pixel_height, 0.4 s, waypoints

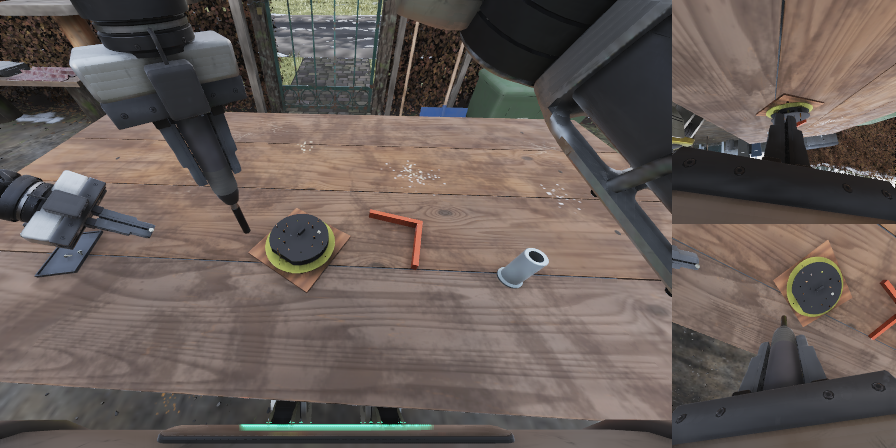R -147 166 229, 0 100 0, 81 0 58, 31. L -352 323 256, 73 68 13, 11 -29 95, 2. Base. Head 0 50. Camera 441, 0 77 64, 100 0 0

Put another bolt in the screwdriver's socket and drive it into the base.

R214166276500500500490 L201235125479482454501 B500500500 E500500
